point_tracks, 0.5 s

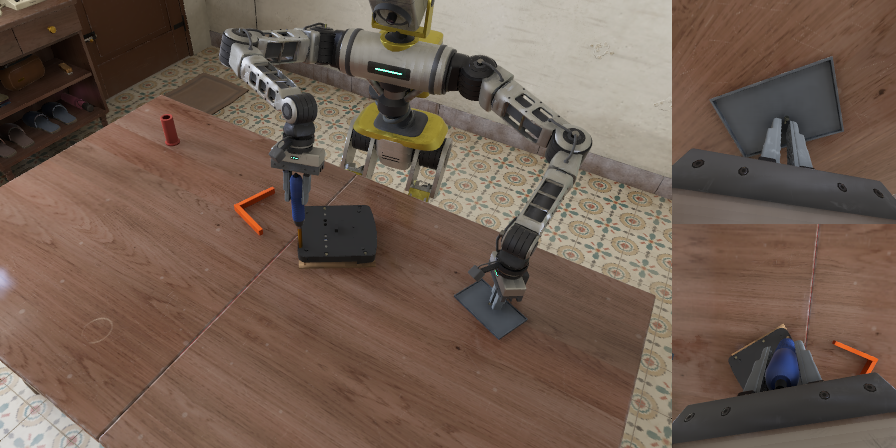R -91 -63 1169, -7 87 50, -96 -19 19, 30. L 382 186 1205, -1 71 70, -5 -70 71, 10. Base. Camera 1748, 1 -71 -70
0: (297.3, 147.3, 1.110)
1: (306.0, 197.9, 1.165)
2: (285.4, 194.1, 1.174)
10: (508.0, 268.2, 1.121)
11: (493.5, 295.9, 1.216)
12: (496.9, 306.0, 1.195)
base: (0.000, 0.000, 0.000)

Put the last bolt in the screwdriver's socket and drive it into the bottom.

0: (297.3, 148.6, 1.112)
1: (299.7, 197.8, 1.170)
2: (291.5, 196.3, 1.174)
10: (508.0, 268.9, 1.121)
11: (494.0, 297.8, 1.213)
12: (496.2, 304.6, 1.199)
